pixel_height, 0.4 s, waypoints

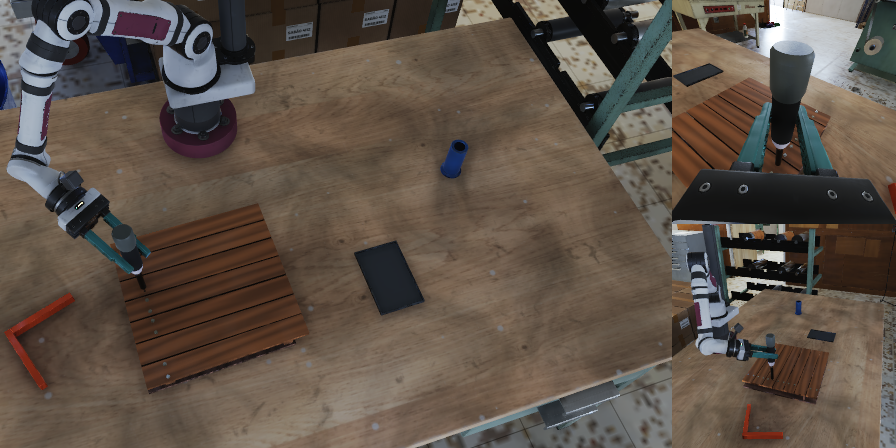R -264 1040 554, 77 32 -55, -58 1 -81, 30. Camera 1210, 7 85 52, 100 -8 0

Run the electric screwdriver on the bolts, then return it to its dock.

R134258168500500501471
